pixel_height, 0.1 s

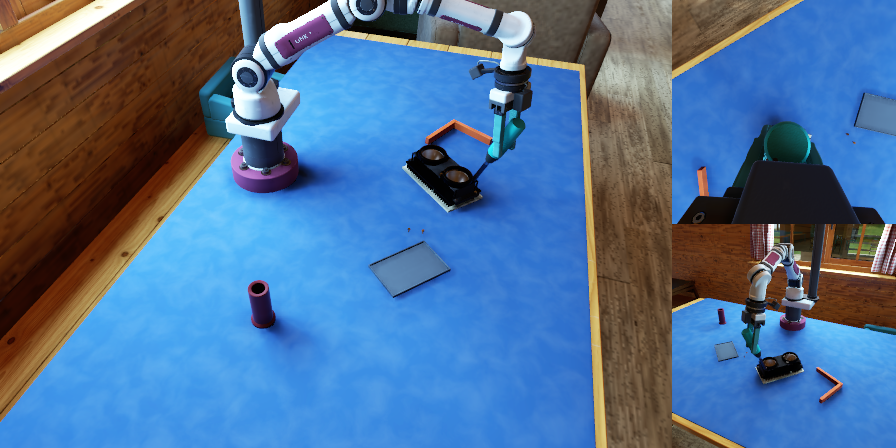R 365 631 869, 11 98 -13, -79 1 -61, 33. Camera 814, 0 71 71, 100 0 0

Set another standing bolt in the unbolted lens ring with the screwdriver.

R505149180502500501467
